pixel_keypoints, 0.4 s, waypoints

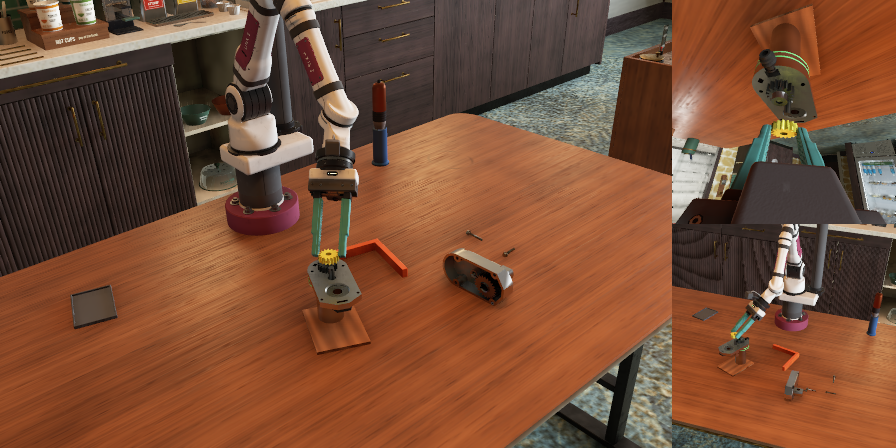R -12 43 1108, -6 96 -26, 99 3 -15, 33. Camera 737, -5 -87 -49

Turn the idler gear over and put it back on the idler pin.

R497445505487546503499546507
